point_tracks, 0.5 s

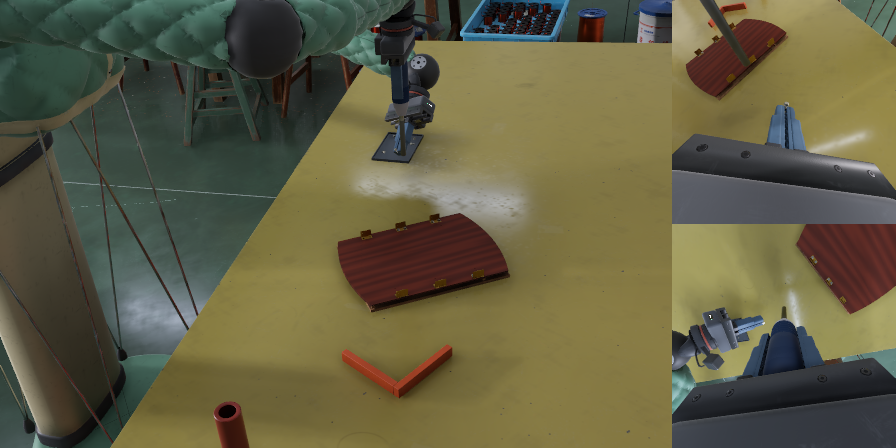R 133 -280 1586, 9 84 54, -28 54 -79, 36. L 148 -173 1758, -27 91 -32, -67 6 74, 2. Camera 1655, -9 -84 -54
0: (396.5, 31.3, 1.522)
1: (402.2, 82.4, 1.608)
2: (396.5, 93.1, 1.564)
10: (411.5, 103.1, 1.797)
11: (395.9, 148.5, 1.766)
12: (402.8, 147.2, 1.750)

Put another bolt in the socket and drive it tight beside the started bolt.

0: (396.5, 31.6, 1.525)
1: (400.4, 85.9, 1.597)
2: (398.4, 89.7, 1.582)
10: (417.0, 122.6, 1.785)
11: (398.4, 156.9, 1.717)
12: (407.0, 159.2, 1.713)
